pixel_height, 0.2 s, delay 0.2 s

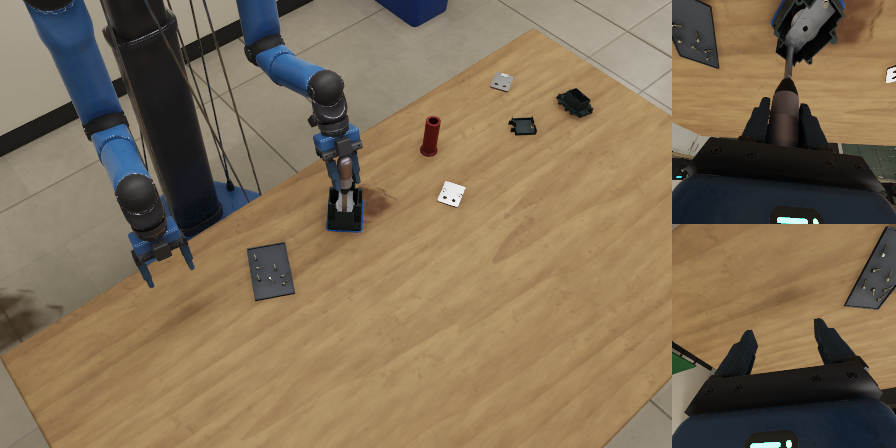R -364 1201 739, 10 98 -18, 87 0 49, 80. L 16 1168 960, 19 88 -42, 91 0 41, 39. Base. Camera 1359, -1 81 58, 100 1 0

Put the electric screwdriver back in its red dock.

R169270157 L345179192500500501462
